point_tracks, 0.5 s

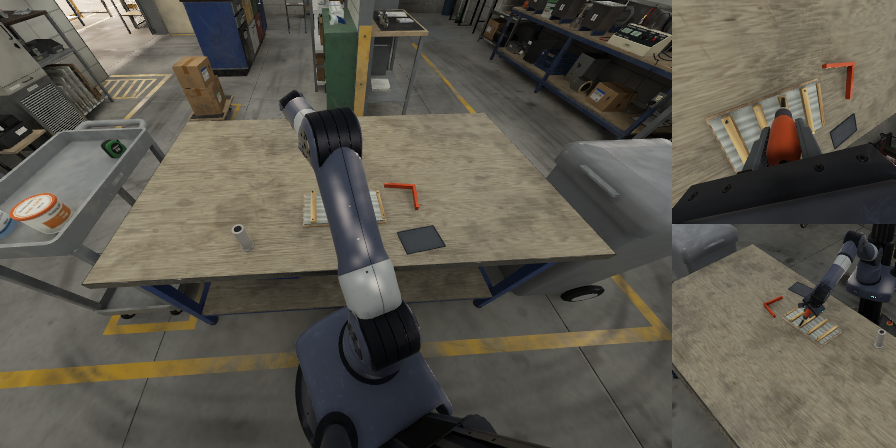R -24 -220 812, 44 55 71, 89 -35 -29, 34. Base. Camera 688, 0 -60 -80
0: (311.3, 135.0, 0.727)
1: (321.8, 165.5, 0.820)
2: (335.0, 159.2, 0.804)
base: (0.000, 0.000, 0.000)

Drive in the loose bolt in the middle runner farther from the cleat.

0: (307.0, 132.4, 0.720)
1: (319.9, 162.8, 0.811)
2: (330.7, 157.3, 0.798)
